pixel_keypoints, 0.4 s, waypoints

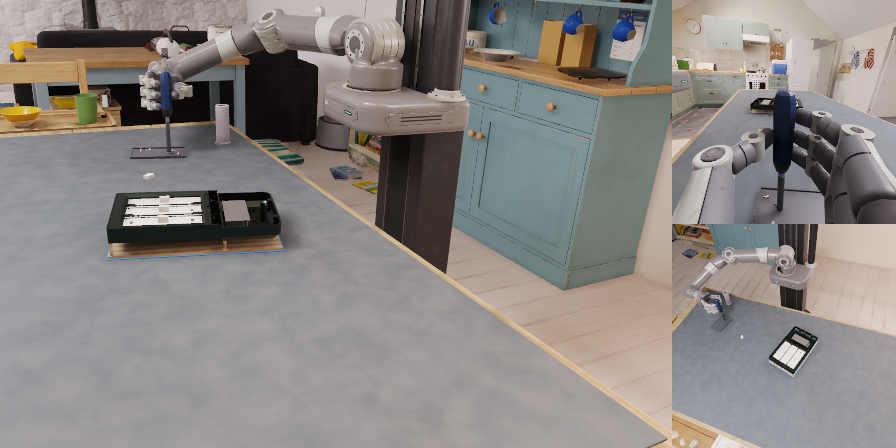R -458 -348 1682, 27 39 -88, -96 6 -26, 21, tips 0 -24 175, 30 20 178, 0 20 178, -30 21 178. Base. Camera 490, 5 -93 -37

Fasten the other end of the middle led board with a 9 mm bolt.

R329290499335303498325303500t500518493i500490497m500489497r500490497 B500500500
